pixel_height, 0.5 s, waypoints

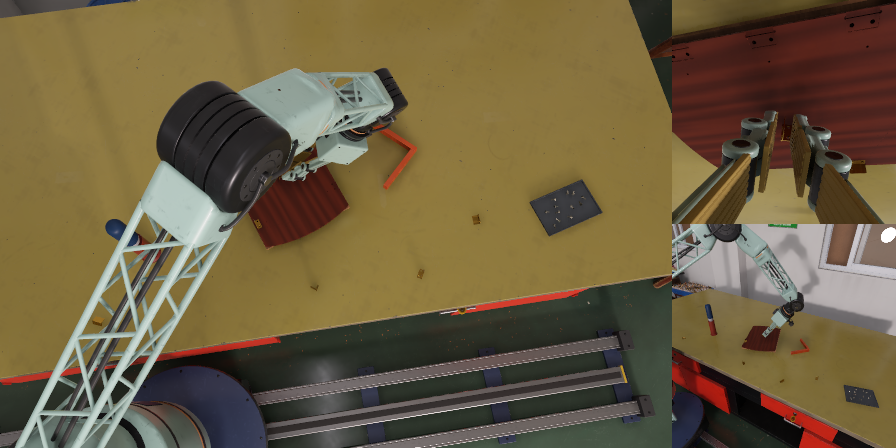R -114 1180 505, -57 82 -9, 15 -1 -99, 16. Base. Camera 1235, -1 95 30, 100 1 0

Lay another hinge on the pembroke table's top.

R289170047500500500500
